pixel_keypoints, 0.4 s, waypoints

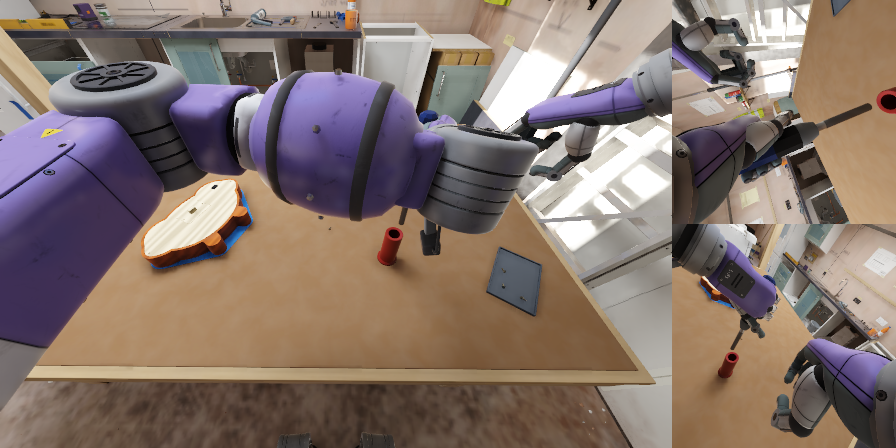R 294 -85 365, 0 65 76, -65 -58 49, 9, tips 17 29 106, 18 65 108, 6 43 74, -10 41 66. L 97 -127 385, -51 -33 80, -84 38 -38, 0, tips 64 -97 79, 21 -44 87, 5 -38 77, -11 -35 70. Base. Head 0 50. Camera 1256, 0 -64 -77

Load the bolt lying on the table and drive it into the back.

R742297499693427496671412503t500500500i500499500m500500500r500500500 L623395498551389496561383501t500500500i500501495m500499495r500499497 B500500500
